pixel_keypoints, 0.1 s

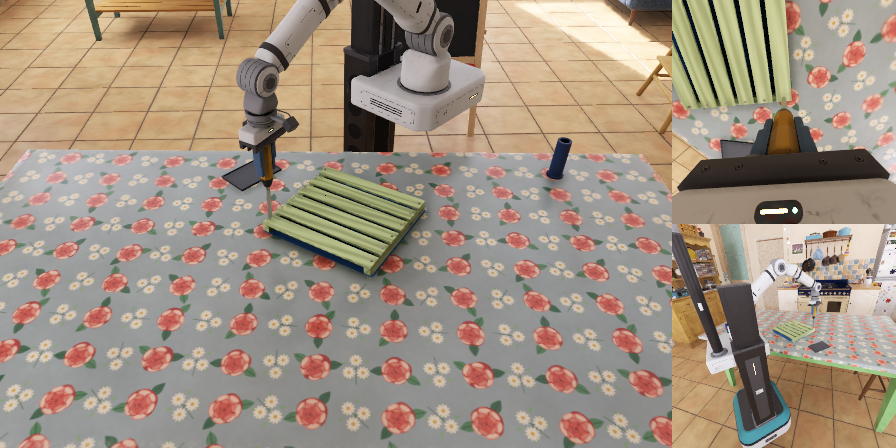R -164 -133 1287, -1 77 64, -53 54 -65, 29. Base. Camera 1672, 0 -77 -64

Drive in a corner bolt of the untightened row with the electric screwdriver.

R426351504434414499426423509 B500500500
